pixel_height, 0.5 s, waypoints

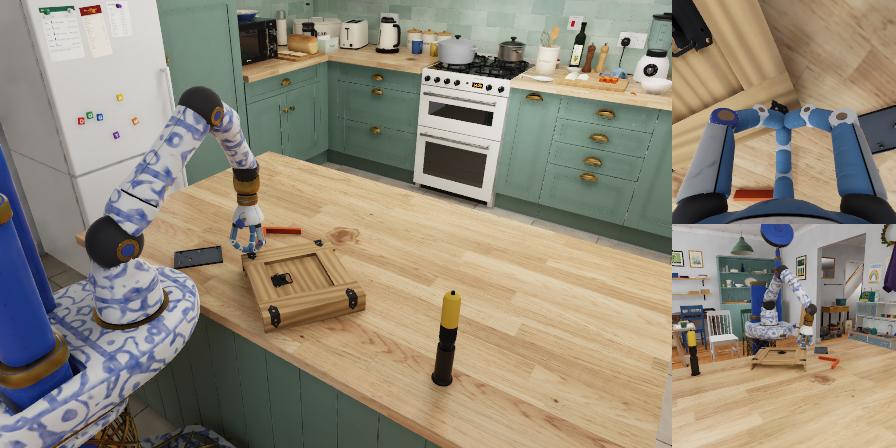R -258 798 1249, -1 98 -21, -83 11 55, 0, tips 0 -7 132, 7 4 132, -7 4 133. Base. Camera 868, 0 49 87, 100 0 0

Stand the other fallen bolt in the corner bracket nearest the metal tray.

R248254064500500500500t500503498i497498498m506496495
